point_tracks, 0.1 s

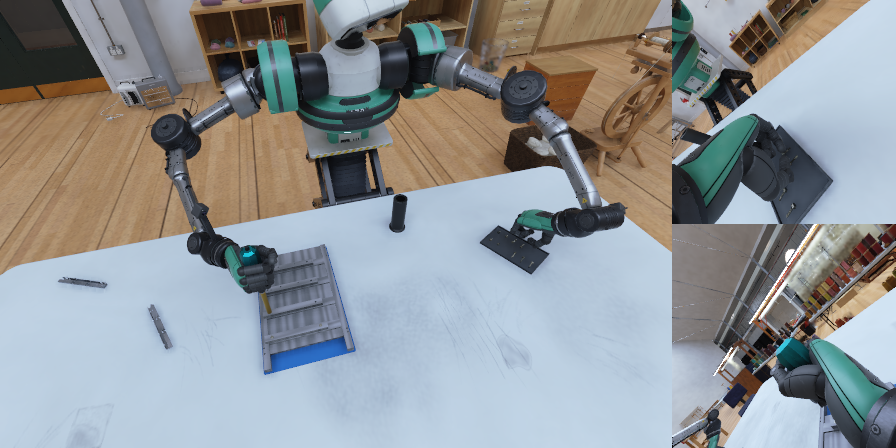R -100 75 620, 99 -9 -3, 3 57 -82, 0, tips 36 65 102, 20 36 71, 6 34 71, -9 29 68, -20 28 67. L 514 45 860, -1 67 74, 37 69 -62, 0, tips 17 -36 106, 18 -58 108, 6 -44 74, -10 -40 66, -21 -39 59. Base. Camera 694, -5 -70 -71
0: (223.7, 266.5, 0.624)
1: (284.4, 257.7, 0.629)
2: (283.3, 264.5, 0.612)
3: (0.036, 0.065, 0.102)
4: (0.020, 0.036, 0.071)
5: (0.006, 0.034, 0.071)
6: (-0.009, 0.029, 0.068)
7: (-0.020, 0.028, 0.067)
10: (546.0, 208.2, 0.772)
11: (526.6, 242.1, 0.854)
12: (521.1, 236.8, 0.867)
13: (0.017, -0.036, 0.106)
14: (0.018, -0.058, 0.108)
15: (0.006, -0.044, 0.074)
16: (-0.010, -0.040, 0.066)
17: (-0.021, -0.039, 0.059)
base: (0.000, 0.000, 0.000)

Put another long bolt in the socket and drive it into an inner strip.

0: (224.9, 268.8, 0.628)
1: (285.1, 259.6, 0.632)
2: (284.0, 266.5, 0.615)
3: (0.034, 0.073, 0.097)
4: (0.021, 0.045, 0.054)
5: (0.005, 0.045, 0.055)
6: (-0.010, 0.040, 0.051)
7: (-0.022, 0.039, 0.048)
10: (543.8, 213.1, 0.779)
11: (524.7, 245.8, 0.863)
12: (519.3, 240.5, 0.875)
14: (0.018, -0.057, 0.108)
16: (-0.010, -0.040, 0.065)
